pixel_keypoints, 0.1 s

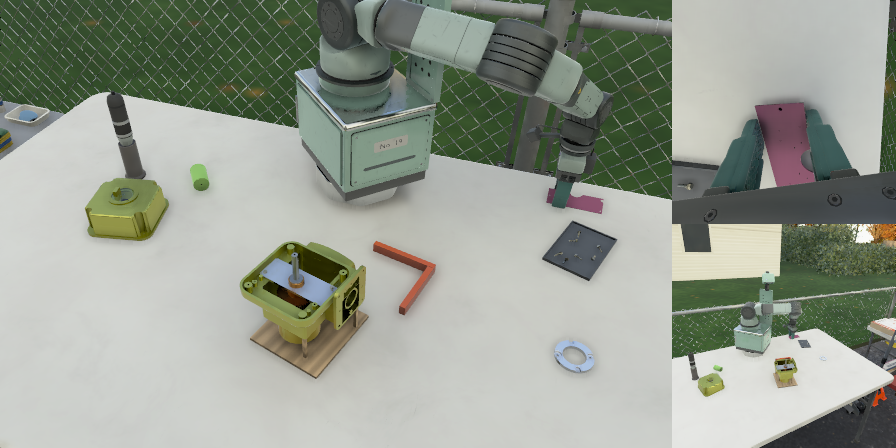R 499 -63 1309, 0 76 65, 35 -61 72, 41. Camera 810, 0 -76 -65

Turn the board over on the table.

R735389499722469499723445500
